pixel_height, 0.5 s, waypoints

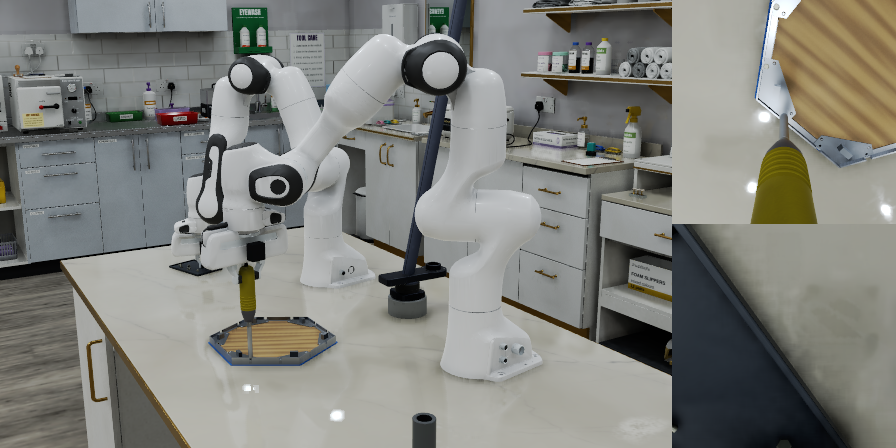R -420 690 2392, 0 100 0, 97 0 23, 9. L -202 503 1646, -1 100 1, 78 0 63, 34. Camera 707, 0 23 97, 100 2 0

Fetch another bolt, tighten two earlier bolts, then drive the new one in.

R204262019500500500491 L245274204500500500493
